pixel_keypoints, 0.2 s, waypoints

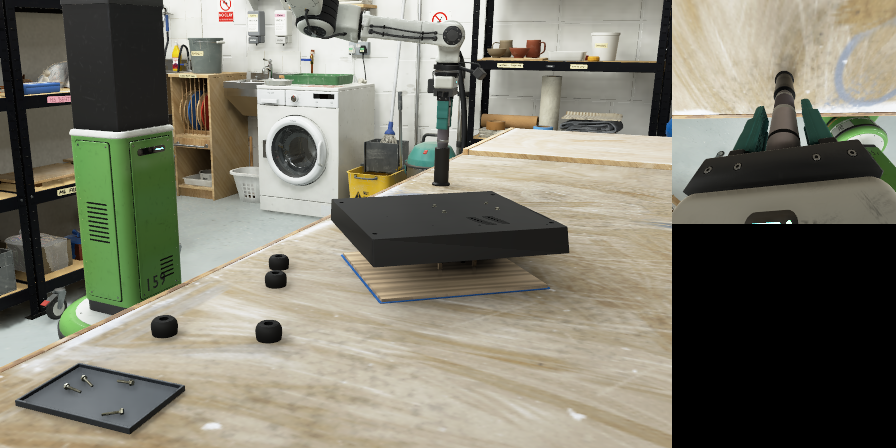R 283 -264 1823, -2 96 26, -30 25 -92, 48. Base. Camera 375, 0 -97 -26

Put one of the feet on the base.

R609268497
